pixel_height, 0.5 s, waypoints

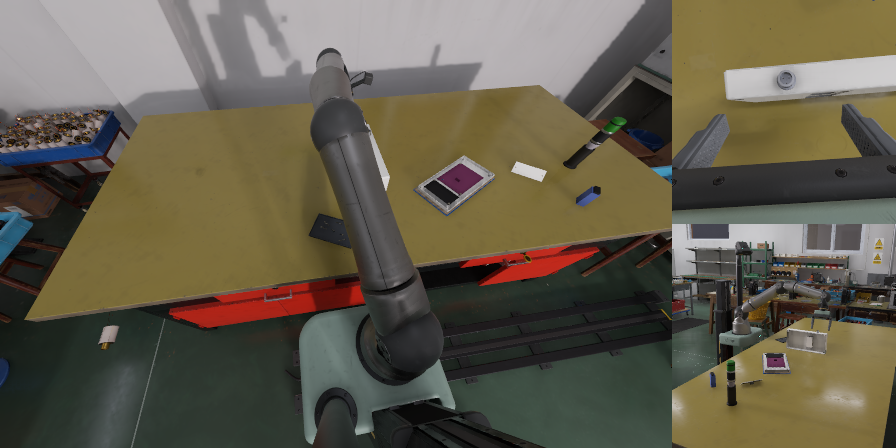R 75 476 725, 41 91 7, 15 1 -99, 110. Base. Camera 642, 0 83 55, 100 0 0

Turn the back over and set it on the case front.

R350140111511500428500 B500500500
